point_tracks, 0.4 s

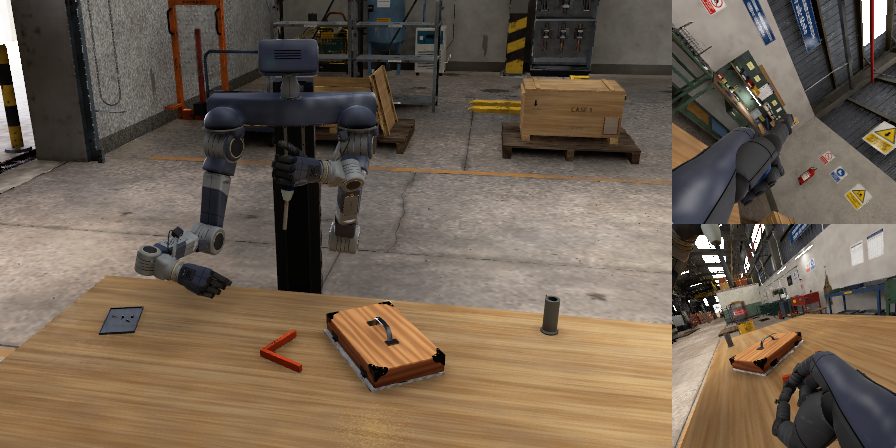R -296 170 1918, 78 38 50, 53 4 -85, 0, tips 18 38 106, 20 51 108, 7 45 63, -10 43 56, -22 42 51. L -176 -172 1768, -96 -24 12, 16 -20 97, 0, tips 64 -96 80, 22 -38 75, 5 -36 74, -11 -34 73, -29 -46 76. Base. Camera 946, -1 -93 -35
0: (190.9, 269.2, 1.858)
1: (227.5, 283.7, 1.926)
2: (230.3, 284.5, 1.909)
3: (0.018, 0.038, 0.106)
4: (0.020, 0.051, 0.108)
5: (0.007, 0.045, 0.063)
6: (-0.010, 0.043, 0.056)
7: (-0.022, 0.042, 0.051)
10: (311.6, 166.6, 1.755)
11: (267.7, 155.6, 1.778)
12: (265.7, 156.4, 1.759)
13: (0.064, -0.096, 0.080)
14: (0.022, -0.038, 0.075)
15: (0.005, -0.036, 0.074)
16: (-0.011, -0.034, 0.073)
17: (-0.029, -0.046, 0.076)
base: (0.000, 0.000, 0.000)

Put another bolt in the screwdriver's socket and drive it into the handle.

0: (216.2, 272.1, 1.851)
1: (254.0, 274.3, 1.927)
2: (257.3, 275.5, 1.910)
3: (0.019, 0.043, 0.103)
4: (0.020, 0.047, 0.105)
6: (-0.010, 0.044, 0.056)
7: (-0.021, 0.041, 0.052)
10: (312.0, 166.1, 1.754)
11: (268.1, 155.4, 1.778)
12: (266.1, 156.2, 1.758)
14: (0.022, -0.039, 0.069)
15: (0.005, -0.039, 0.067)
16: (-0.011, -0.037, 0.066)
17: (-0.029, -0.045, 0.074)
